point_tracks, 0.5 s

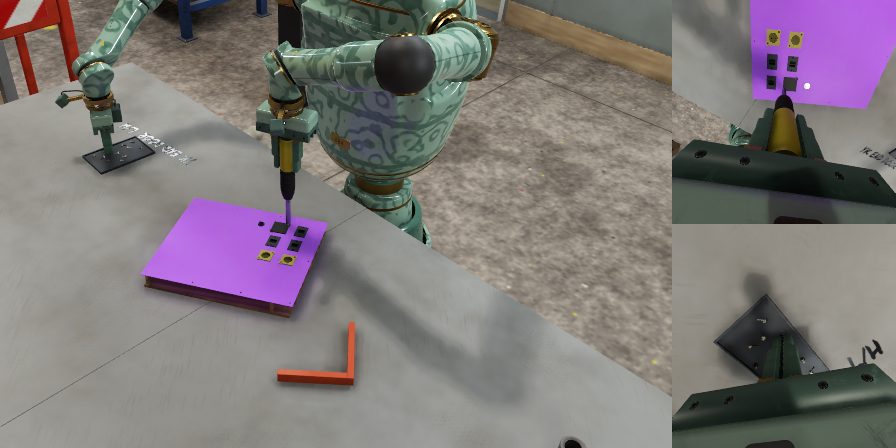R -565 -189 1729, -4 78 63, -29 -61 74, 2. L -97 -122 1393, -3 78 63, -93 -26 27, 30. Base. Camera 972, 4 -78 -63
0: (98.9, 104.4, 1.653)
1: (107.6, 149.4, 1.721)
2: (107.2, 144.8, 1.737)
10: (285.7, 109.1, 1.318)
11: (275.2, 159.0, 1.400)
12: (297.8, 164.8, 1.386)
base: (0.000, 0.000, 0.000)

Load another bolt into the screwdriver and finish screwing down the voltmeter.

0: (98.9, 104.4, 1.653)
1: (107.5, 149.3, 1.721)
2: (107.1, 145.0, 1.736)
10: (285.9, 112.0, 1.322)
11: (277.6, 162.0, 1.403)
12: (295.7, 166.7, 1.392)
